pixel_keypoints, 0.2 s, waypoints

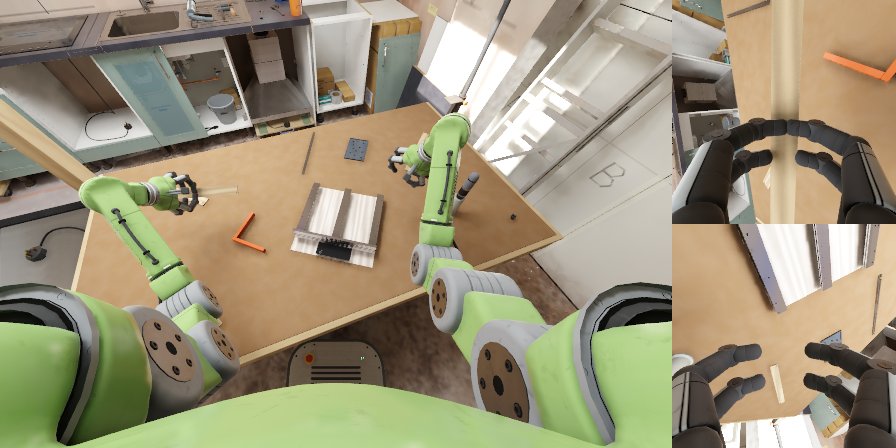R 227 -172 780, -15 14 98, -79 -61 -3, 41, tips 18 -29 130, 18 28 130, -18 28 130, -18 -28 130. L -464 -100 747, 11 -15 98, 8 99 14, 0, tips 18 8 130, 18 -3 130, -18 -19 130, -18 20 130. Base. Head 0 58. Camera 1531, 0 -53 -85

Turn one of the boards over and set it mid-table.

R584399499574432499558412499t500501500i500500500m500500500r500500500 L339453516372453510372444508t500495497i500509494m500508496r500491496 B500500500
